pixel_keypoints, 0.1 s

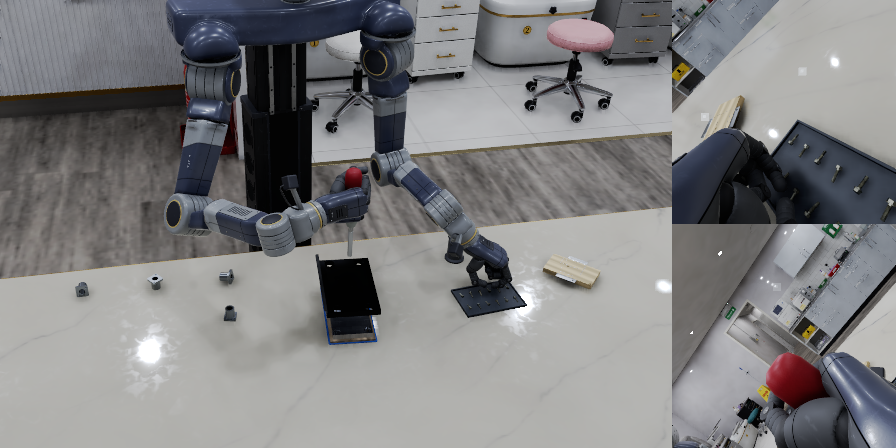R 50 -103 1593, 29 -61 74, 95 12 -27, 0, tips 35 61 104, 20 35 71, 6 36 68, -9 32 63, -22 31 61. L 359 150 1805, 4 83 56, -99 -3 12, 0, tips 17 -36 106, 18 -58 108, 6 -43 74, -10 -40 66, -21 -39 60. Base. Camera 1149, 2 -82 -57

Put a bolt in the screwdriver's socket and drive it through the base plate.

R507474500518424500528425500t499503498i502511486m500508490r499509492l501510486 L653535501645596502654597502t500500500i500500500m500500500r500500500l500500500 B500500500
